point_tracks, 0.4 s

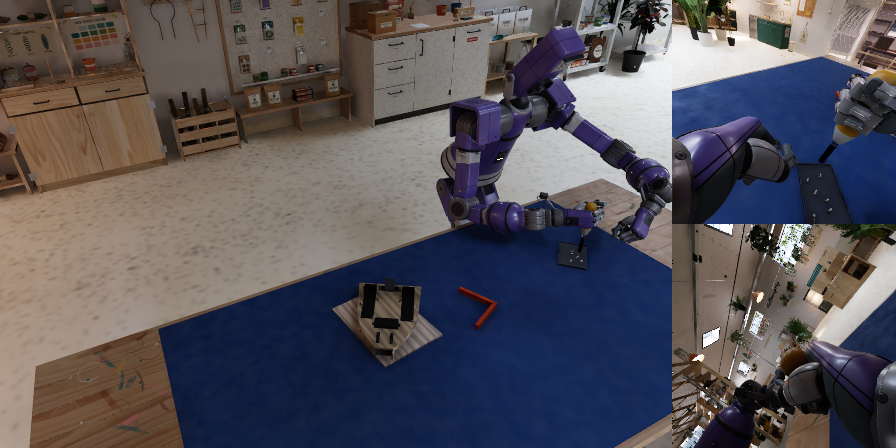R 904 -60 1621, 89 -37 25, 40 40 -82, 0, tips 36 63 103, 20 35 71, 5 34 70, -9 31 66. L 961 47 1662, -56 49 67, 21 -70 69, 0, tips 35 -65 102, 21 -42 64, 5 -40 64, -10 -38 58. Base. Camera 1104, -5 -84 -54
0: (574.7, 218.4, 1.591)
1: (599.3, 204.1, 1.629)
2: (604.4, 206.3, 1.613)
3: (0.036, 0.063, 0.103)
4: (0.020, 0.035, 0.071)
5: (0.005, 0.034, 0.070)
6: (-0.009, 0.031, 0.066)
10: (646.1, 219.4, 1.581)
11: (611.2, 234.5, 1.668)
12: (612.3, 238.6, 1.655)
13: (0.035, -0.065, 0.102)
14: (0.021, -0.042, 0.064)
15: (0.005, -0.040, 0.064)
16: (-0.010, -0.038, 0.058)
base: (0.000, 0.000, 0.000)

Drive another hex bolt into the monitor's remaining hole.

0: (574.5, 218.2, 1.590)
1: (599.2, 204.1, 1.629)
2: (604.2, 206.3, 1.612)
3: (0.034, 0.066, 0.101)
4: (0.021, 0.044, 0.057)
5: (0.005, 0.044, 0.059)
6: (-0.010, 0.040, 0.053)
10: (645.9, 219.4, 1.581)
11: (611.0, 234.5, 1.668)
12: (612.1, 238.6, 1.654)
14: (0.021, -0.042, 0.065)
16: (-0.010, -0.038, 0.059)
base: (0.000, 0.027, 0.000)
